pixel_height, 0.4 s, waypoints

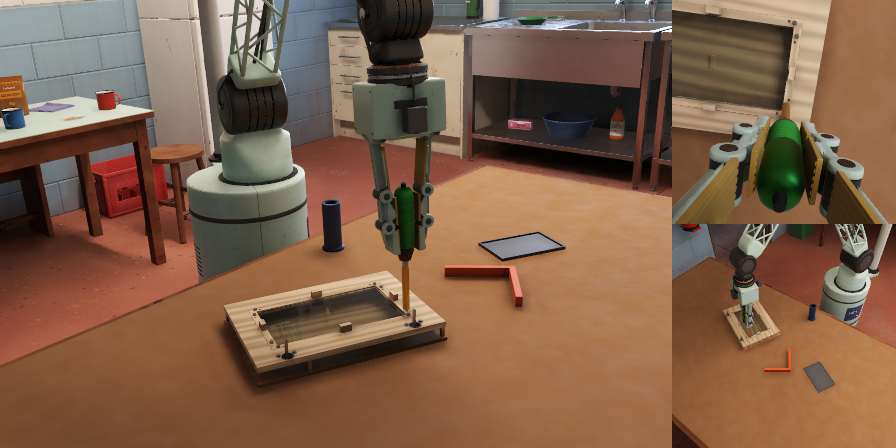R 87 406 1026, 2 100 -7, 93 1 36, 31. Base. Camera 574, -2 35 94, 100 5 0

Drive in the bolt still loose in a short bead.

R404234167500500500489
